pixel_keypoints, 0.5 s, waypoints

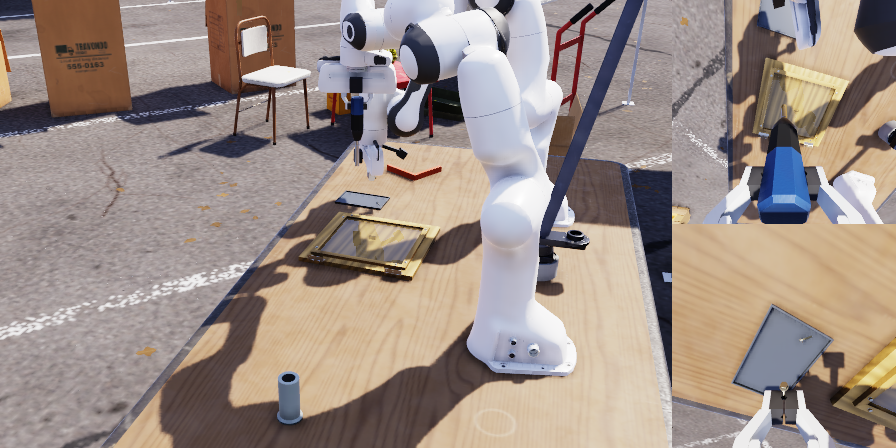R 106 -148 2223, -1 90 43, 14 42 -90, 2. L 56 -312 1913, 1 90 44, 99 4 -10, 32. Camera 901, 0 -90 -43

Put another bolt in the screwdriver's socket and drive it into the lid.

R535363500535418496533420501 L520252500524320501516320499
